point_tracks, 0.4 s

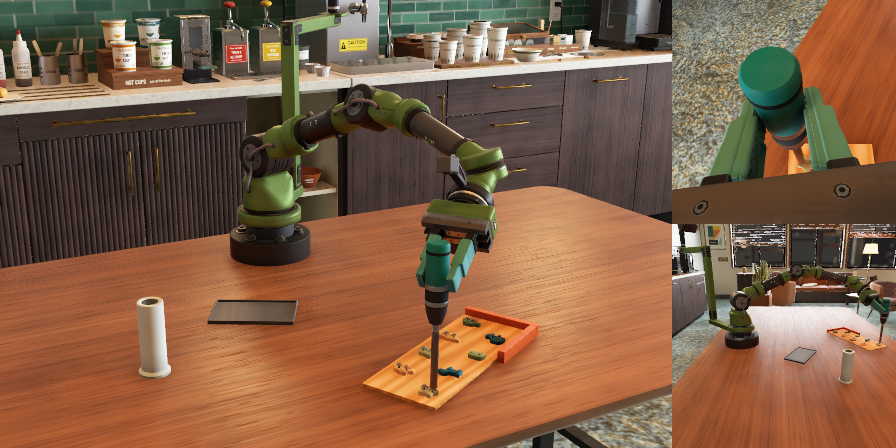R 140 73 1175, -39 73 -57, -89 -13 44, 33. Camera 605, 0 -95 -30
0: (463.9, 212.9, 1.243)
1: (455.6, 279.2, 1.163)
2: (419.3, 273.2, 1.186)

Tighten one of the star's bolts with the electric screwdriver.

0: (462.9, 216.2, 1.244)
1: (443.1, 281.0, 1.173)
2: (429.3, 278.6, 1.181)
